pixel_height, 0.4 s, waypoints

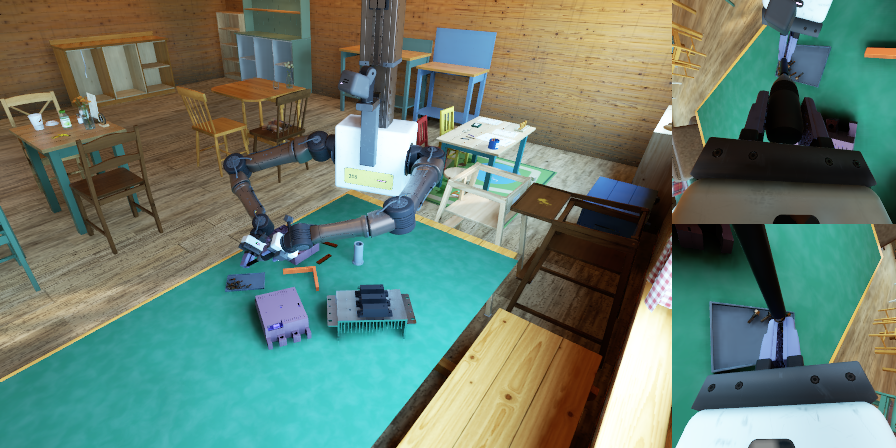R -343 941 1226, -32 54 -78, -73 -66 -16, 4. L -226 831 1148, -67 64 38, 73 66 17, 37. Base. Camera 1024, 0 53 85, 100 0 0

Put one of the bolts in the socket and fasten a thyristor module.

R246263088500500500499 L270252194500500500464
